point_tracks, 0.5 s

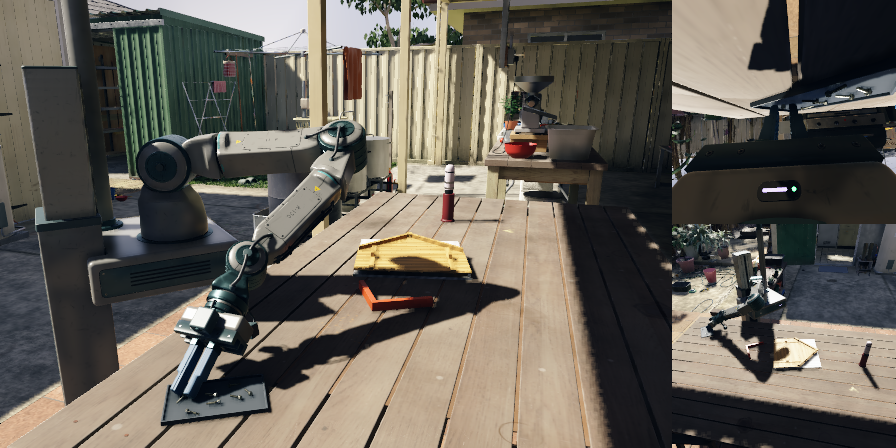R -225 244 780, -31 77 -56, 92 9 -39, 14. Base. Camera 451, -1 -97 -25
0: (219.8, 316.4, 0.847)
1: (175.7, 383.7, 0.787)
2: (194.1, 388.6, 0.773)
base: (0.000, 0.000, 0.000)

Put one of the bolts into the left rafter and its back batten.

0: (220.1, 313.6, 0.845)
1: (179.7, 381.8, 0.783)
2: (190.6, 384.7, 0.775)
